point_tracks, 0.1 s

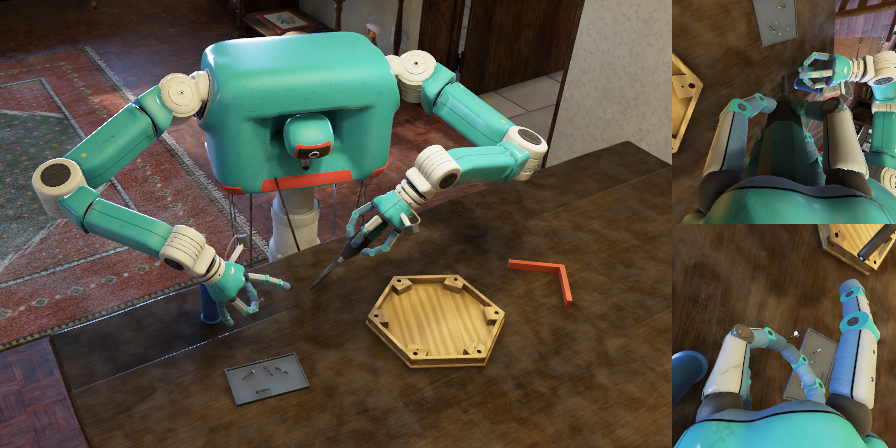R -162 165 1501, 59 56 58, 14 64 -75, 0, tips 0 -6 111, 75 0 122, 0 5 111, -75 0 122. L 46 37 1458, -70 67 24, -32 0 -95, 26, tips 0 20 122, 20 0 122, 0 -20 123, -20 0 122. Base. Camera 1104, 4 -81 -58
0: (215.7, 273.3, 1.431)
1: (255.5, 300.1, 1.509)
2: (256.1, 307.1, 1.494)
3: (0.000, -0.006, 0.111)
4: (0.075, 0.000, 0.122)
5: (0.000, 0.005, 0.111)
6: (-0.075, 0.000, 0.122)
10: (401.7, 200.4, 1.429)
11: (354.7, 241.7, 1.436)
12: (361.4, 241.0, 1.480)
13: (0.000, 0.020, 0.122)
14: (0.020, 0.000, 0.122)
15: (0.000, -0.020, 0.123)
16: (-0.020, 0.000, 0.122)
base: (0.000, 0.000, 0.000)

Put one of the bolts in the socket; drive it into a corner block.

0: (221.9, 270.5, 1.439)
1: (262.9, 294.4, 1.518)
2: (266.1, 299.7, 1.501)
3: (0.000, 0.000, 0.106)
5: (0.000, -0.005, 0.102)
6: (-0.076, 0.000, 0.122)
10: (401.8, 200.0, 1.429)
11: (355.9, 241.1, 1.443)
12: (360.5, 240.7, 1.473)
13: (0.000, -0.007, 0.104)
14: (-0.020, -0.005, 0.088)
15: (-0.001, 0.022, 0.086)
16: (0.022, -0.004, 0.085)
